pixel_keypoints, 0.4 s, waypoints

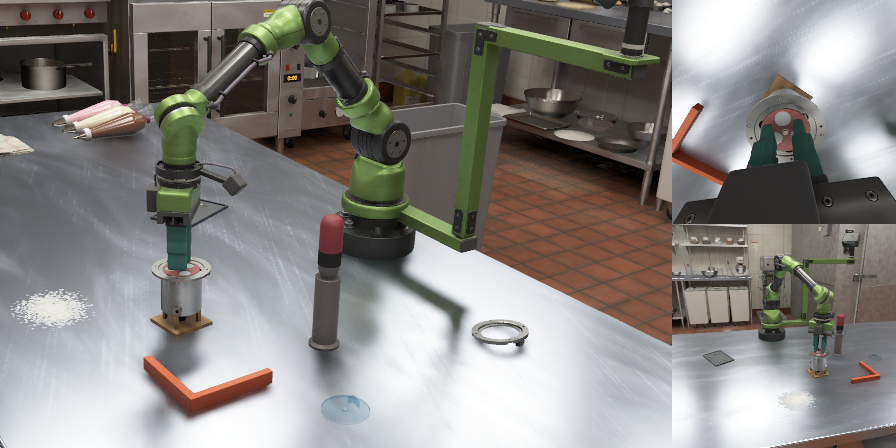R -241 52 1335, -6 93 36, 2 -36 93, 21. Camera 657, 6 -93 -36

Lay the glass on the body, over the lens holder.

R366427469360550468370532472
